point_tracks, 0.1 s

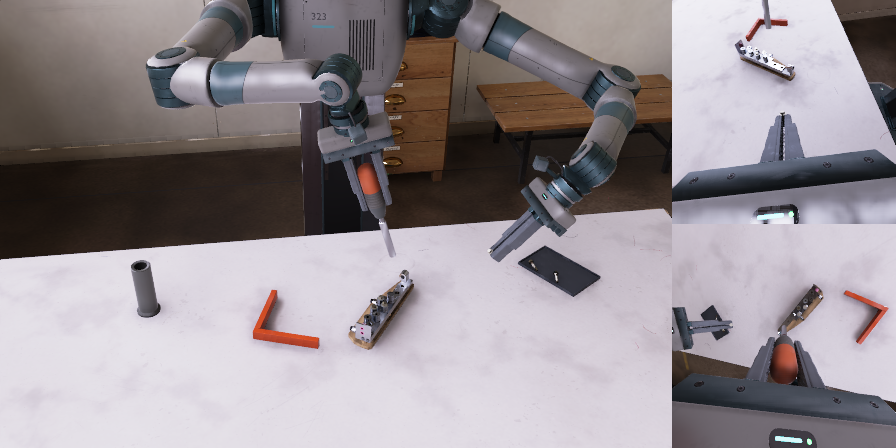R 74 -46 1427, 28 76 58, -96 25 13, 35. L 333 60 1565, -66 68 32, -19 -56 80, 4. Base. Camera 1032, -1 -82 -57
0: (357.9, 146.4, 1.357)
1: (388.4, 195.0, 1.423)
2: (360.5, 202.4, 1.430)
10: (539.2, 212.2, 1.526)
11: (494.0, 248.6, 1.574)
12: (498.2, 255.5, 1.555)
base: (0.000, 0.000, 0.000)

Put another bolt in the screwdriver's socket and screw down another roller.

0: (358.4, 146.7, 1.358)
1: (386.5, 195.9, 1.425)
2: (363.4, 202.0, 1.431)
10: (516.0, 227.0, 1.517)
11: (463.7, 255.4, 1.553)
12: (466.4, 261.3, 1.537)
